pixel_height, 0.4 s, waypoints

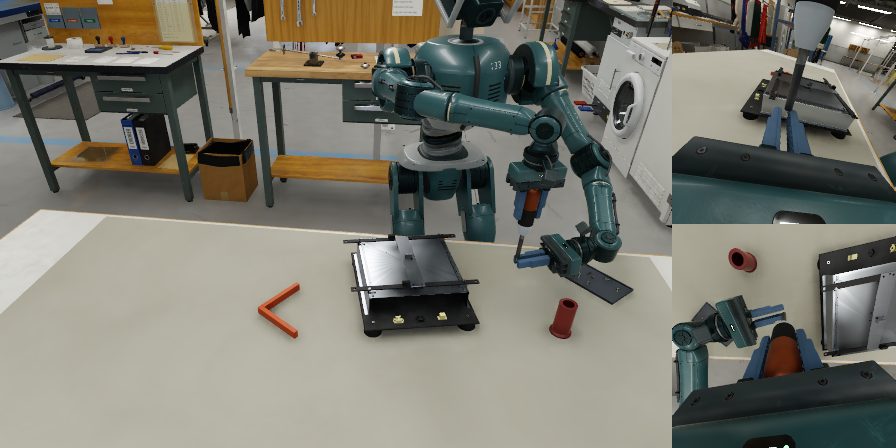R 425 566 941, 0 100 2, -99 0 -11, 34. L 435 702 941, -99 11 -11, -11 0 99, 9. Base. Camera 822, -1 53 85, 100 2 0

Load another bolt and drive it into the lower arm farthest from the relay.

R526211259499498500466 L524260117497500498501 B500500500
